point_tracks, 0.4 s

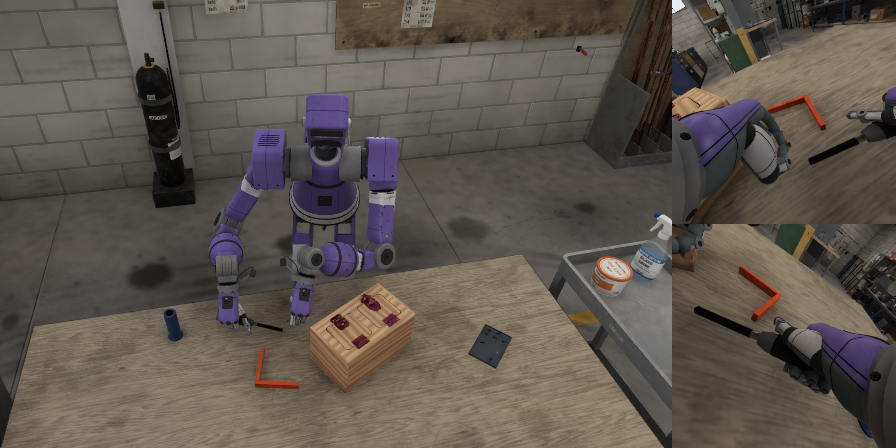R -331 350 1697, 1 76 65, 4 65 -76, 0, tips 65 96 78, 21 30 73, 6 27 61, -11 25 59. L -145 317 1651, -30 76 58, -7 -63 78, 0, tips 18 -40 106, 19 -54 107, 6 -45 64, -10 -43 57. Base. Camera 1386, 3 -76 -64
0: (230.2, 304.6, 1.620)
1: (235.7, 326.1, 1.705)
2: (235.1, 330.9, 1.690)
3: (0.065, 0.096, 0.078)
4: (0.021, 0.030, 0.073)
5: (0.006, 0.027, 0.061)
6: (-0.011, 0.025, 0.059)
10: (299.5, 296.2, 1.581)
11: (290.0, 318.8, 1.658)
12: (290.0, 323.6, 1.643)
13: (0.018, -0.040, 0.106)
14: (0.019, -0.054, 0.107)
15: (0.006, -0.045, 0.064)
16: (-0.010, -0.043, 0.057)
base: (0.000, 0.000, 0.000)

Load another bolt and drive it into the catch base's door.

0: (229.5, 309.2, 1.636)
1: (236.4, 330.5, 1.720)
2: (235.5, 335.3, 1.705)
3: (0.065, 0.095, 0.080)
4: (0.021, 0.029, 0.069)
5: (0.005, 0.029, 0.059)
6: (-0.011, 0.027, 0.055)
10: (298.3, 312.1, 1.622)
11: (289.3, 332.3, 1.703)
12: (288.4, 337.0, 1.687)
13: (0.018, -0.044, 0.104)
14: (0.019, -0.051, 0.106)
